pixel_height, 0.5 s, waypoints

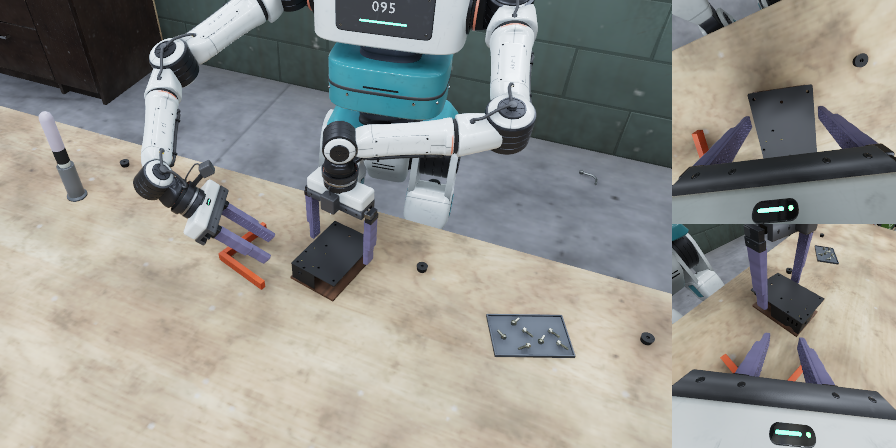R -152 858 848, 76 64 -5, -6 0 -100, 52. L 6 866 860, 1 100 0, 82 -1 -58, 124. Base. Camera 918, 0 68 73, 100 1 0

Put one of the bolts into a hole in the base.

R264245061 L340236073 B500500500
